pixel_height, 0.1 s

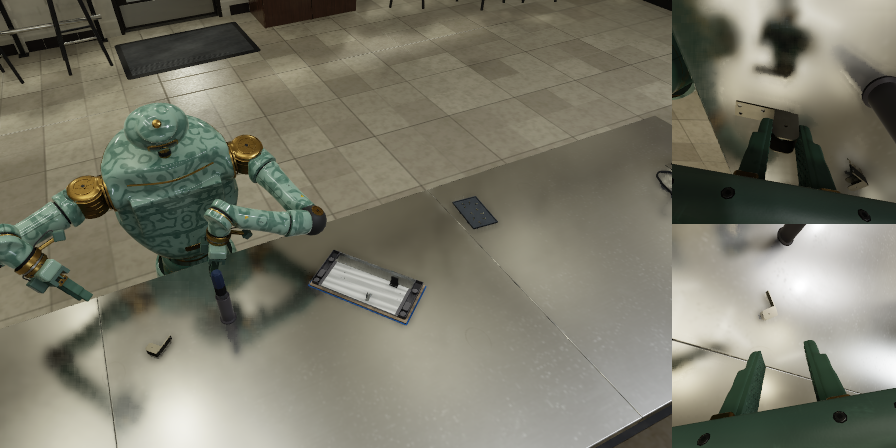R -637 938 763, 55 84 -2, 74 -50 -45, 40. L -390 1105 992, -27 96 -8, 20 -2 -98, 24. Base. Camera 1192, -2 68 73, 100 2 0

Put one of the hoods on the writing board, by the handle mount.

R081294253 L214261120491495506496
